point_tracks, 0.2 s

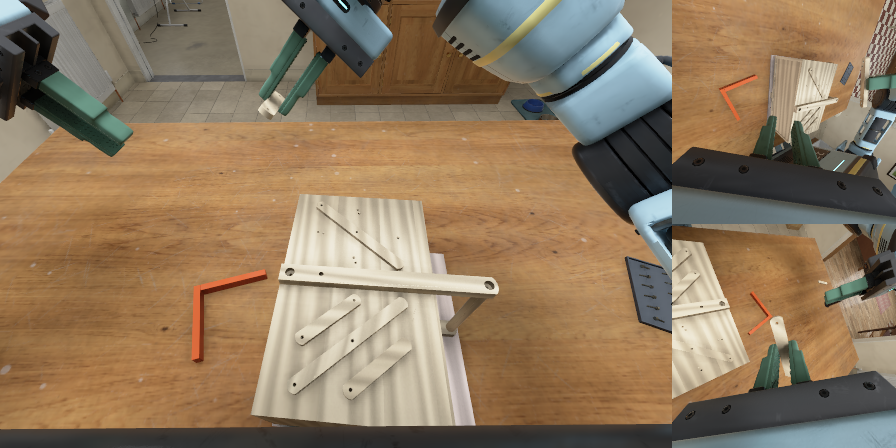R -64 -144 317, -65 64 42, -76 -53 -37, 14. L -246 -95 308, 62 57 55, 76 -26 -59, 22. Base. Camera 500, 0 -62 -78
0: (348.7, -9.9, 0.266)
1: (290.4, 105.5, 0.323)
2: (264.8, 84.2, 0.310)
10: (-34.9, 34.1, 0.243)
11: (116.8, 127.6, 0.296)
12: (105.7, 144.4, 0.321)
base: (0.000, 0.000, 0.000)

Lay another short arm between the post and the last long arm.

0: (353.3, -20.2, 0.267)
1: (287.9, 94.7, 0.304)
2: (272.0, 81.2, 0.296)
10: (-83.0, 54.6, 0.235)
11: (80.1, 153.2, 0.294)
12: (68.1, 165.7, 0.317)
